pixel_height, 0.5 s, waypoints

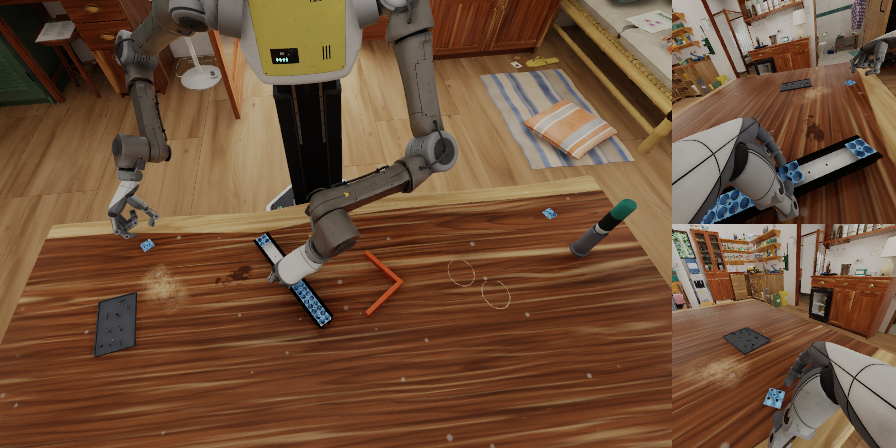R -577 832 550, 41 82 -41, -73 2 -68, 23, tips 15 23 122, 17 78 124, 7 47 81, -11 43 71. L -146 819 408, -20 94 29, 78 -2 62, 11, tips 16 -31 123, 18 -69 124, 7 -47 72, -11 -45 64. Base. Camera 869, -2 83 56, 100 2 0

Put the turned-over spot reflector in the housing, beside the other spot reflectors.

R143230036500500500501t500501500m500500500r500500500 L287271044500500500489t500496498i500503499m500500500r500500500 B500500500
